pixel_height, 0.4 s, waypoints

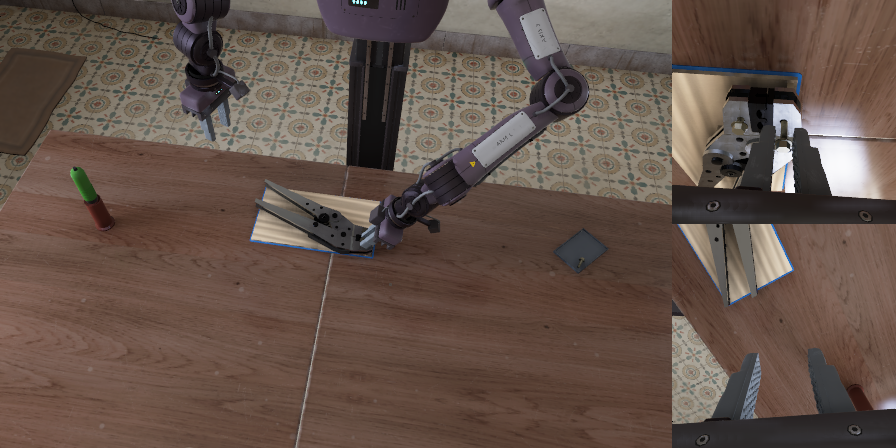R -232 828 829, 0 100 0, -52 0 -85, 38. L 84 1109 746, -50 86 8, -18 -1 -98, 14. Base. Camera 1170, 1 81 58, 100 -1 0

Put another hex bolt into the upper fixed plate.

R216127341 L367239059500500500486 B500500500
